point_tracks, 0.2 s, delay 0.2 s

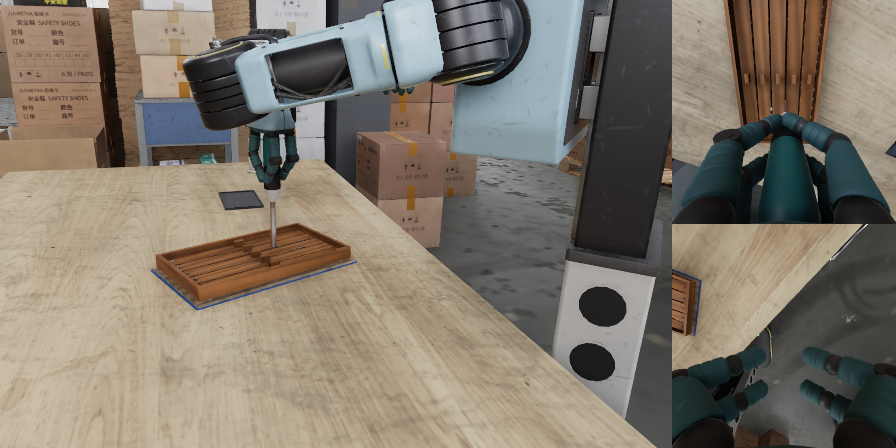R 141 -289 1269, -1 95 32, 50 -27 82, 30, tips 19 -23 109, 19 23 109, -19 23 109, -19 -23 109. L -115 -91 1023, -1 95 32, -63 -25 74, 0, tips 21 5 129, 19 -8 130, -19 -3 128, -19 8 131. Base. Camera 411, 2 -95 -32
0: (399.6, 41.0, 1.231)
1: (392.3, 97.3, 1.249)
2: (401.2, 95.4, 1.290)
3: (0.019, -0.023, 0.109)
4: (0.019, 0.023, 0.109)
5: (-0.019, 0.023, 0.109)
6: (-0.019, -0.023, 0.109)
10: (270.4, 107.4, 0.985)
11: (269.4, 172.6, 1.030)
12: (275.3, 174.7, 1.015)
13: (0.021, 0.005, 0.129)
14: (0.019, -0.008, 0.130)
15: (-0.019, -0.003, 0.128)
16: (-0.019, 0.008, 0.131)
base: (0.000, 0.000, 0.000)

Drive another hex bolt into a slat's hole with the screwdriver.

0: (399.6, 40.9, 1.231)
1: (392.3, 97.2, 1.249)
2: (401.3, 95.3, 1.290)
10: (270.6, 108.7, 0.985)
11: (269.6, 173.8, 1.030)
12: (275.5, 175.8, 1.016)
13: (0.018, -0.001, 0.126)
14: (0.019, 0.008, 0.122)
15: (-0.019, 0.008, 0.122)
16: (-0.019, -0.009, 0.122)
